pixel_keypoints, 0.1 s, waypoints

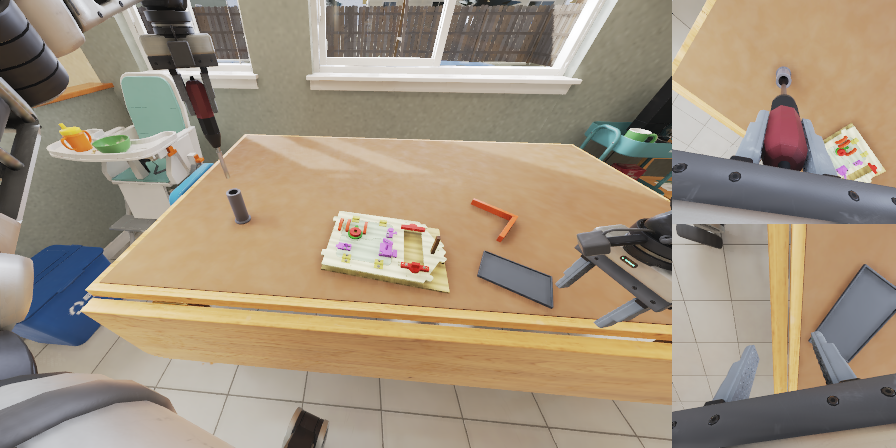R 417 127 375, 0 74 67, -15 -66 73, 60. L -289 -253 485, 0 74 68, 91 -28 31, 34. Base. Head 20 42. Camera 458, 0 -74 -67

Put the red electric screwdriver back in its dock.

R815542500771647500725582500 L340218501372325491362327512 B500500500 E499500
